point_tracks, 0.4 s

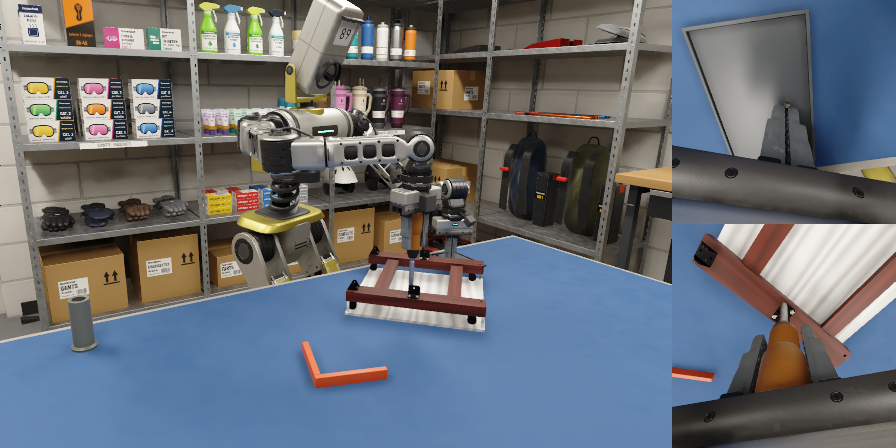R 171 40 1112, -1 96 26, 79 -15 59, 35. L 344 99 1523, -1 97 26, -99 2 -13, 2. Base. Camera 507, 1 -96 -26
0: (415.4, 187.4, 1.080)
1: (403.8, 243.2, 1.096)
2: (421.1, 238.9, 1.128)
10: (451.8, 217.1, 1.492)
11: (445.5, 255.8, 1.522)
12: (452.4, 255.5, 1.525)
base: (0.000, 0.000, 0.000)

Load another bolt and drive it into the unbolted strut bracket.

0: (415.0, 189.7, 1.082)
1: (408.8, 243.9, 1.108)
2: (415.3, 242.3, 1.120)
10: (451.9, 216.8, 1.492)
11: (445.8, 255.5, 1.522)
12: (452.2, 255.2, 1.524)
